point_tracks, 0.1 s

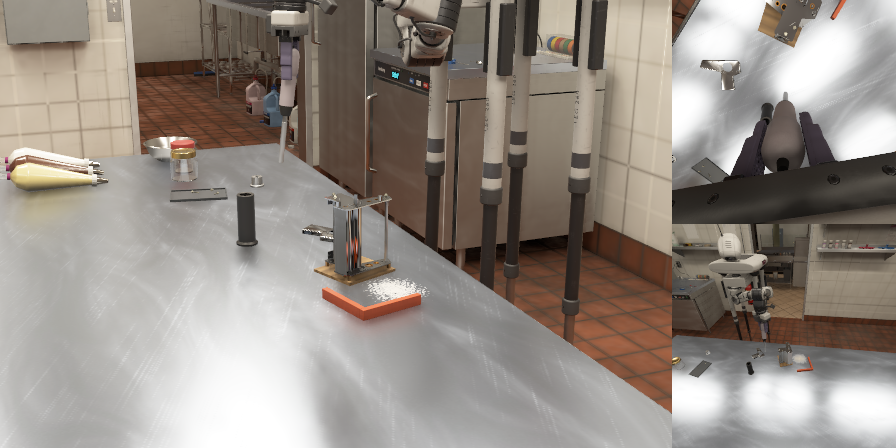R -92 -301 1814, -2 97 25, -22 24 -95, 35. Base. Camera 648, -1 -95 -30
0: (289.4, 10.2, 1.785)
1: (292.4, 70.9, 1.840)
2: (285.1, 73.1, 1.788)
base: (0.000, 0.000, 0.000)

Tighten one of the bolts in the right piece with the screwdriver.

0: (296.3, 9.5, 1.773)
1: (298.7, 71.5, 1.810)
2: (293.1, 72.1, 1.793)
